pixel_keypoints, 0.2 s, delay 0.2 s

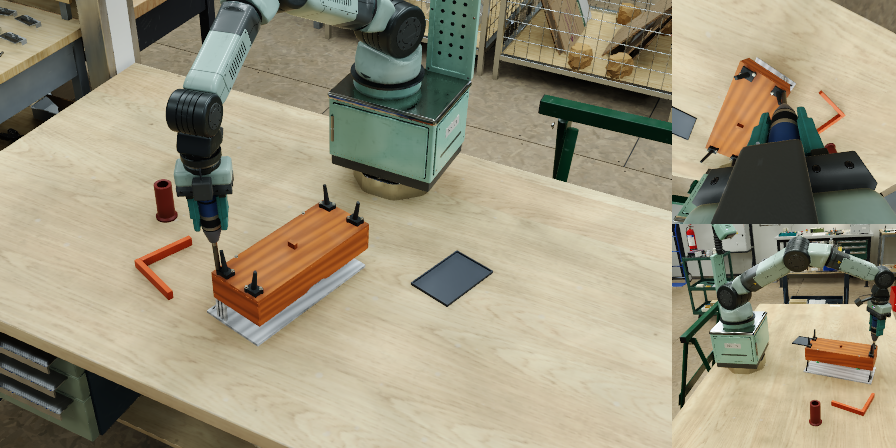R -222 -5 1652, 4 79 61, -100 5 0, 37. Camera 1239, 0 -80 -61

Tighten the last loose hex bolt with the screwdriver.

R367414502388497502362498502
